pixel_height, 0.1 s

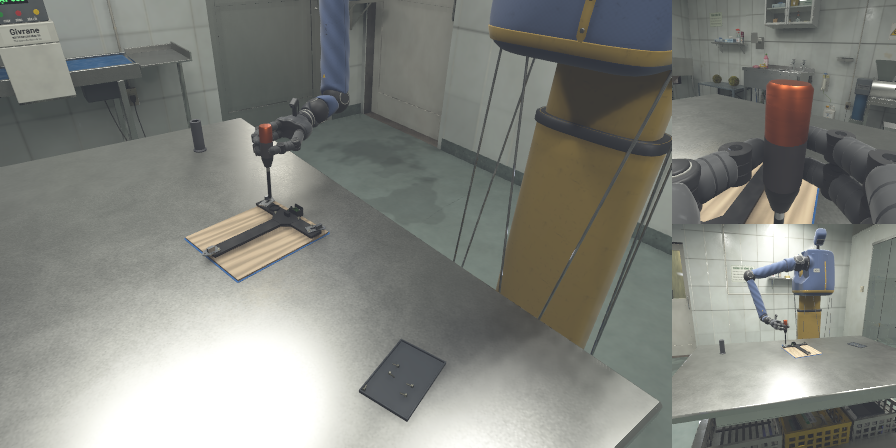R -185 480 1131, -47 9 -88, -88 -1 48, 26, tips 0 -25 176, 15 23 178, -15 23 177. Base. Camera 669, 0 54 84, 100 0 0

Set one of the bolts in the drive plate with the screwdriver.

R266147187500500500485t500519493i500486494m500485494 B500500500
